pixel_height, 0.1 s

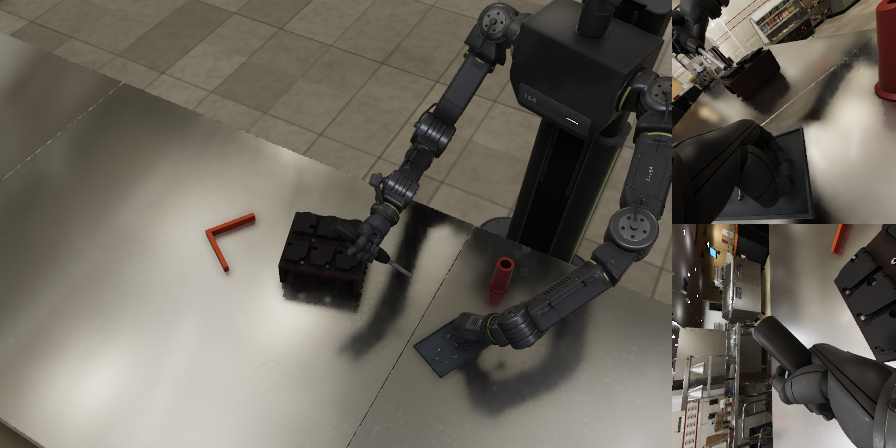R 46 1101 842, -5 -24 -97, -75 65 -12, 0, tips 29 53 86, 17 30 59, 5 29 59, -8 25 56, -18 24 54. L 294 1326 790, 6 99 11, 85 1 -53, 0, tips 15 -34 90, 16 -45 91, 6 -37 57, -8 -34 52, -17 -33 47. Base. Camera 1326, 0 76 65, 100 0 0

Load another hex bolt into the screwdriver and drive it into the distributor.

R360256225501500500500t499502499i501508488m499509489r499512487l499510485 L468335000t500497499i500503498m500500498r500500498l500500498 B500500500
